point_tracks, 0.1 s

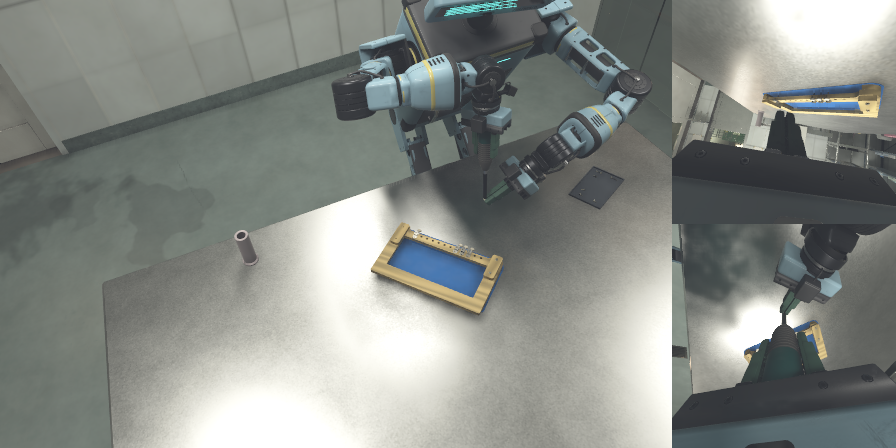R 382 -188 1350, 17 75 64, 74 33 -59, 36. L 421 -68 1456, -72 59 38, 24 71 -66, 2. Base. Camera 1197, -12 -65 -75
0: (485.1, 107.5, 1.274)
1: (474.7, 146.7, 1.367)
2: (494.6, 152.2, 1.334)
10: (525.3, 170.9, 1.411)
11: (489.8, 200.9, 1.449)
12: (486.4, 195.4, 1.463)
base: (0.000, 0.000, 0.000)

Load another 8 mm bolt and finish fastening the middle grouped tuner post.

0: (489.6, 112.1, 1.257)
1: (483.6, 150.9, 1.347)
2: (490.4, 153.6, 1.335)
10: (525.5, 170.7, 1.410)
11: (489.8, 200.4, 1.449)
12: (486.6, 195.3, 1.462)
